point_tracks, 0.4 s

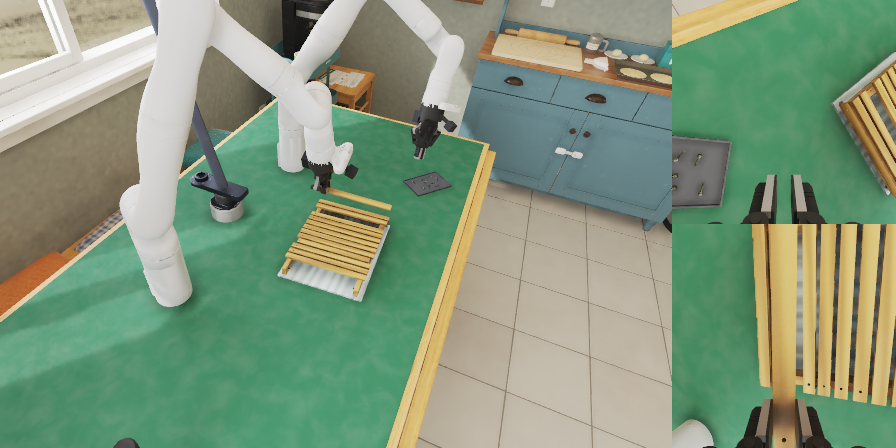R -30 -112 1179, 5 48 88, -35 83 -44, 15. L 270 -233 1323, -21 92 34, -74 7 -66, 10. Camera 889, 5 -74 -67
0: (321.0, 157.8, 1.074)
1: (326.5, 179.0, 1.186)
2: (322.1, 188.7, 1.171)
10: (430.3, 112.3, 1.283)
11: (416.6, 150.0, 1.313)
12: (422.3, 150.4, 1.333)

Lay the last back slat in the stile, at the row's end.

0: (327.1, 158.8, 1.149)
1: (326.5, 188.1, 1.246)
2: (322.7, 194.7, 1.224)
10: (438.0, 117.3, 1.326)
11: (426.1, 151.7, 1.391)
12: (432.9, 150.2, 1.405)
